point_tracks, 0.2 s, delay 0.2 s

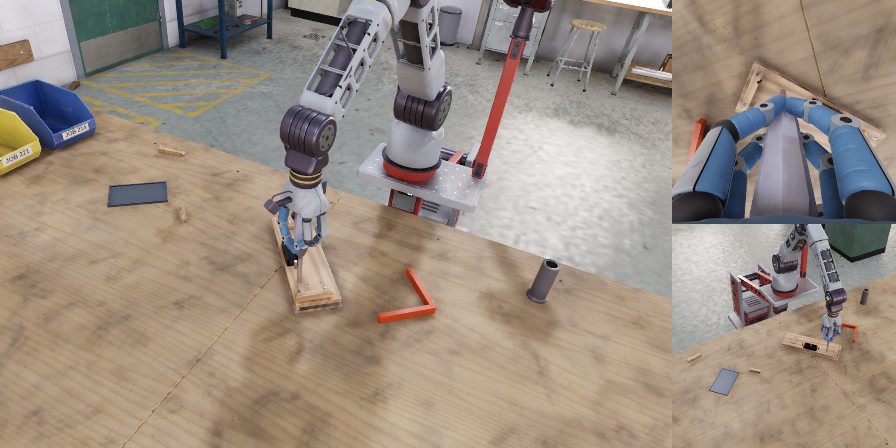R -71 38 995, -9 79 60, -71 -48 52, 0, tips 20 -4 145, 18 7 144, -18 4 145, -18 -7 145. Base. Camera 764, 9 -80 -59
0: (303.4, 192.9, 0.923)
1: (303.5, 244.1, 0.990)
2: (296.9, 239.3, 1.000)
3: (0.020, -0.004, 0.145)
4: (0.018, 0.007, 0.144)
5: (-0.018, 0.004, 0.145)
6: (-0.018, -0.007, 0.145)
base: (0.000, 0.000, 0.000)

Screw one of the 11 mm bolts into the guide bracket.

0: (303.6, 190.5, 0.921)
1: (303.6, 242.0, 0.987)
2: (297.1, 237.2, 0.998)
3: (0.018, 0.020, 0.129)
4: (0.018, -0.027, 0.121)
5: (-0.018, -0.030, 0.119)
6: (-0.018, 0.027, 0.121)
